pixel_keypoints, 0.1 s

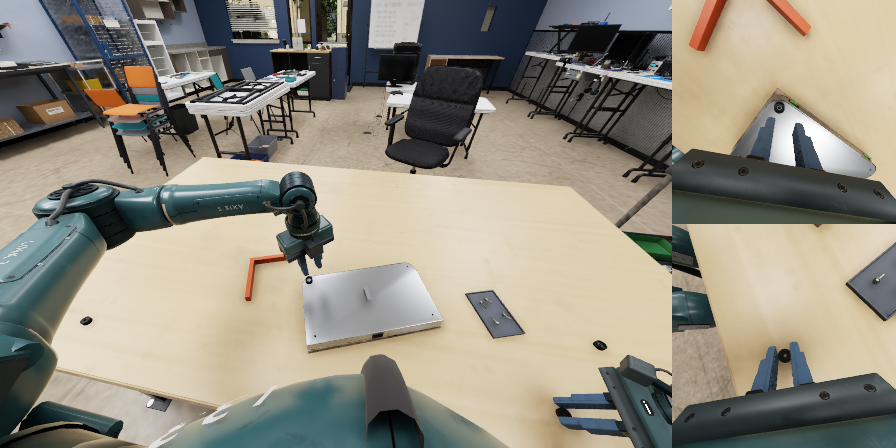R 399 325 386, -47 54 69, 34 -61 71, 18. L -59 101 537, 4 75 66, 82 -40 40, 26. Base. Head 10 41. Camera 529, 0 -76 -66

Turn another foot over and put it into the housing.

R848768459739783462731748457 L472500444497546452477564459 E499500
